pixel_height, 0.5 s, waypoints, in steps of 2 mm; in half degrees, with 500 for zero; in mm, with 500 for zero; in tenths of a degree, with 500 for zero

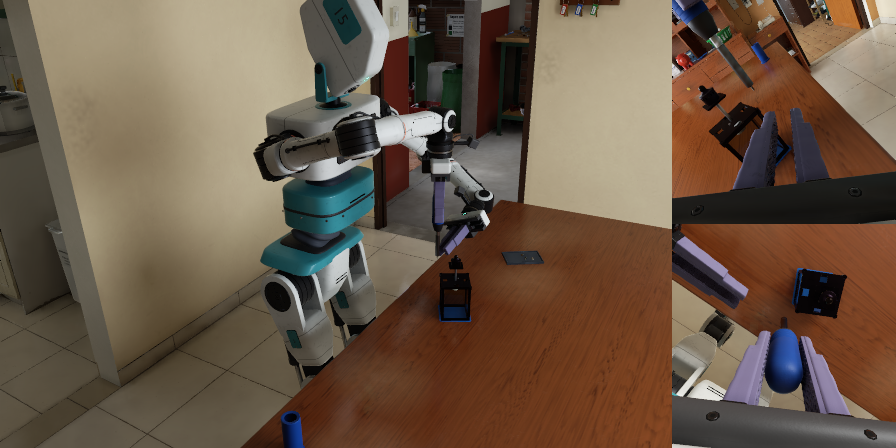R 237 671 1516, 0 100 0, -9 0 -100, 32. L 267 819 1602, -59 23 -77, -67 38 63, 16. Base. Camera 1700, -2 41 91, 100 5 0

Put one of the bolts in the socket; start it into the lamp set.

R440227501499500500490 L456250433485549450500 B500500500
